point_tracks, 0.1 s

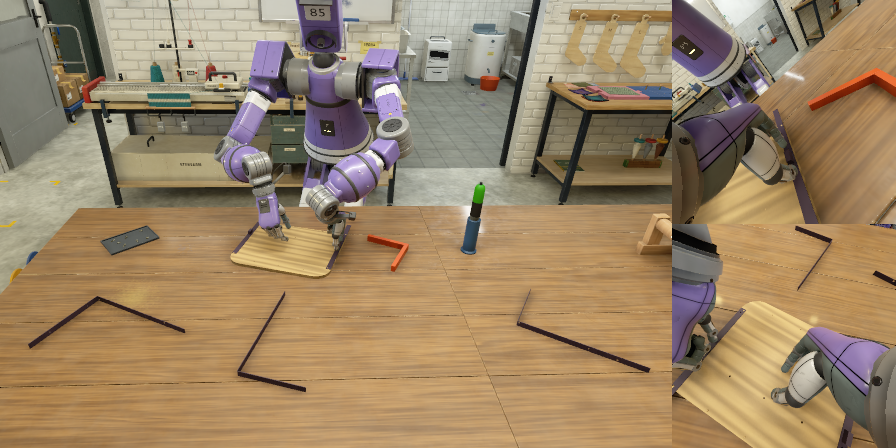R -150 23 1414, 37 54 75, -10 83 -55, 16, tips 15 25 124, 15 69 125, 7 43 74, -10 40 66. L 8 55 1415, 2 85 52, -24 51 -83, 19, tips 15 -23 124, 15 -70 125, 6 -43 74, -10 -41 66. Base. Camera 1547, 2 -86 -50
0: (266.5, 208.2, 1.324)
1: (286.5, 225.6, 1.424)
2: (284.6, 235.7, 1.404)
3: (0.015, 0.025, 0.124)
4: (0.015, 0.069, 0.125)
5: (0.007, 0.043, 0.074)
6: (-0.010, 0.040, 0.066)
10: (336.7, 206.7, 1.352)
11: (336.0, 244.6, 1.399)
12: (339.0, 237.7, 1.431)
13: (0.015, -0.023, 0.124)
14: (0.015, -0.070, 0.125)
15: (0.006, -0.043, 0.074)
16: (-0.010, -0.041, 0.066)
base: (0.000, 0.000, 0.000)

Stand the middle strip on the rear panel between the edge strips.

0: (266.5, 208.2, 1.324)
1: (286.4, 225.5, 1.424)
2: (284.6, 235.7, 1.404)
3: (0.015, 0.024, 0.124)
10: (336.9, 201.5, 1.343)
11: (336.1, 239.8, 1.390)
12: (339.1, 233.0, 1.422)
